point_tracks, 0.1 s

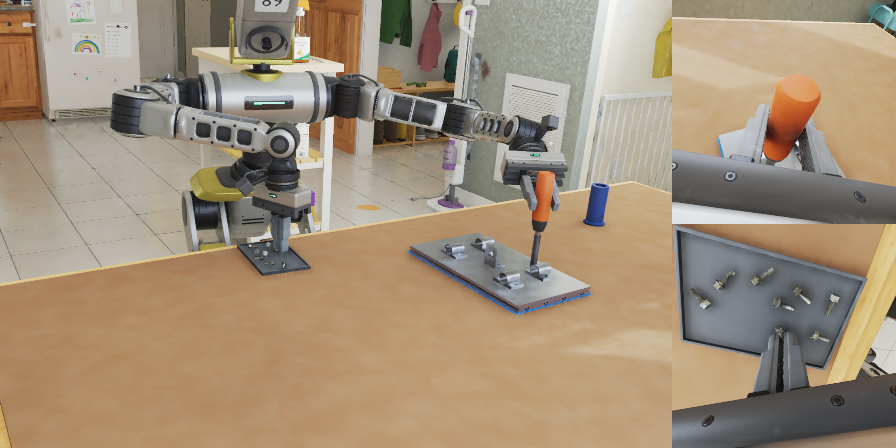R -108 41 1385, -4 94 33, -79 -24 56, 3. L 370 -38 1260, -1 69 -73, -100 -4 -2, 30. Base. Camera 1285, 4 -94 -34
0: (280.7, 185.2, 1.344)
1: (284.0, 245.3, 1.378)
2: (275.4, 242.4, 1.391)
10: (530.0, 159.9, 1.347)
11: (528.8, 201.1, 1.259)
12: (556.5, 202.2, 1.260)
base: (0.000, 0.000, 0.000)

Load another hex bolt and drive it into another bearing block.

0: (280.9, 185.3, 1.344)
1: (283.7, 245.2, 1.379)
2: (276.0, 242.6, 1.390)
10: (529.7, 164.8, 1.348)
11: (530.9, 206.7, 1.261)
12: (553.0, 207.6, 1.262)
